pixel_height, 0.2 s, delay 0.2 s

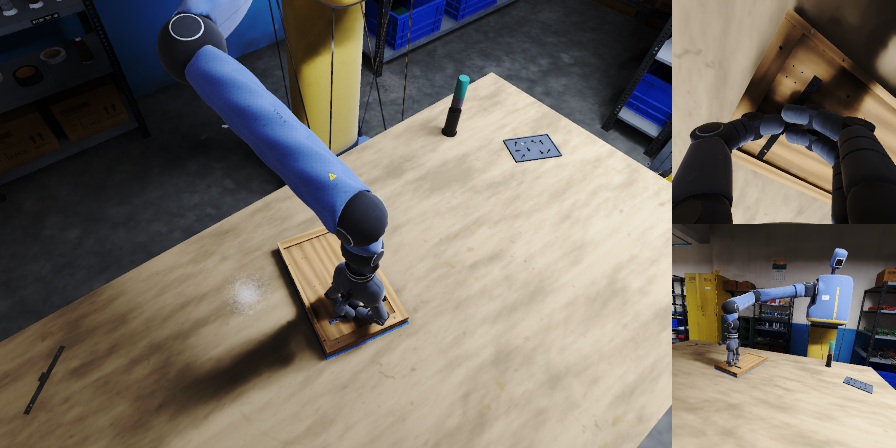R 51 922 439, 0 100 0, -82 0 58, 0, tips 0 -11 159, 15 7 158, -15 12 160. Base. Camera 954, 0 80 60, 100 -1 0

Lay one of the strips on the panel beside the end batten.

R355310031t500504498i500500500m500494497 B500500500
